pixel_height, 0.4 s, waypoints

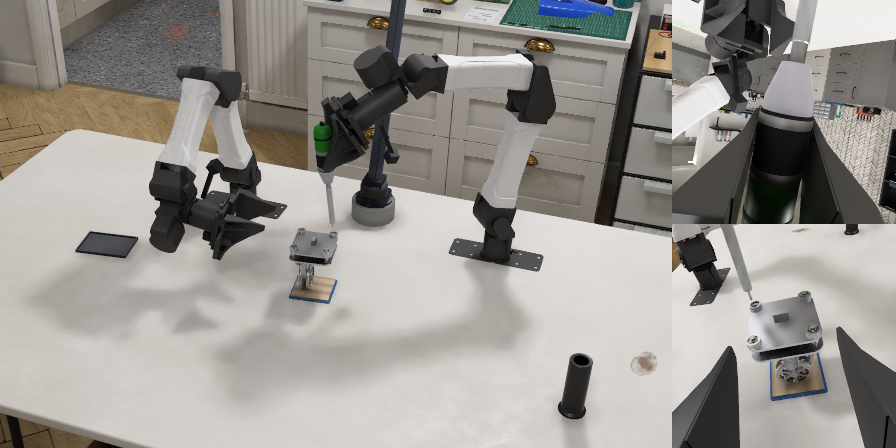R -126 984 1603, 95 22 -22, -22 -1 -97, 75. L -6 866 1612, -82 51 -25, 29 0 -96, 36. Camera 1150, 1 53 85, 100 -2 0

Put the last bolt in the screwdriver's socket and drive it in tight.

R264215166 L326164278500500500490
